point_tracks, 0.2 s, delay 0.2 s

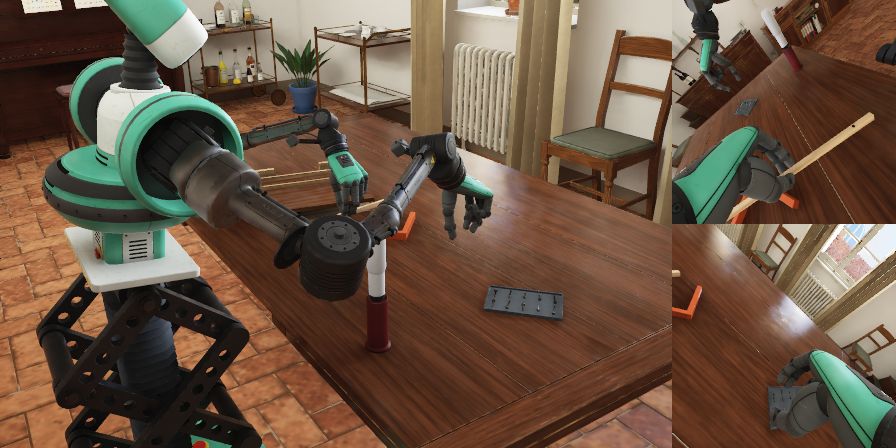R 247 8 1292, 4 91 42, 76 -30 57, 36, tips 14 21 124, 23 72 126, 6 72 126, -10 40 66, -21 39 59. L 22 -32 1568, 4 91 40, -49 -33 80, 4, tips 15 -36 124, 24 -55 126, 7 -55 125, -10 -41 61, -22 -40 55. Base. Camera 706, -4 -91 -41
0: (462.7, 170.1, 1.241)
1: (451.1, 231.7, 1.276)
2: (469.5, 223.0, 1.308)
3: (0.014, 0.021, 0.124)
4: (0.023, 0.072, 0.126)
5: (0.006, 0.072, 0.126)
6: (-0.010, 0.040, 0.066)
7: (-0.021, 0.039, 0.059)
10: (342.3, 162.0, 1.520)
11: (341.6, 208.2, 1.578)
12: (346.6, 211.3, 1.559)
13: (0.015, -0.036, 0.124)
14: (0.024, -0.055, 0.126)
15: (0.007, -0.055, 0.125)
16: (-0.010, -0.041, 0.061)
17: (-0.022, -0.040, 0.055)
base: (0.000, 0.000, 0.000)

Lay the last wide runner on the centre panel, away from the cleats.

0: (462.7, 170.1, 1.241)
1: (451.1, 231.7, 1.276)
2: (469.6, 223.0, 1.308)
3: (0.015, 0.021, 0.124)
6: (-0.010, 0.041, 0.066)
7: (-0.022, 0.039, 0.059)
10: (327.0, 147.4, 1.600)
11: (327.7, 191.8, 1.657)
12: (330.7, 194.4, 1.641)
13: (0.016, -0.041, 0.123)
14: (0.023, -0.053, 0.125)
15: (0.006, -0.052, 0.124)
17: (-0.020, -0.040, 0.056)
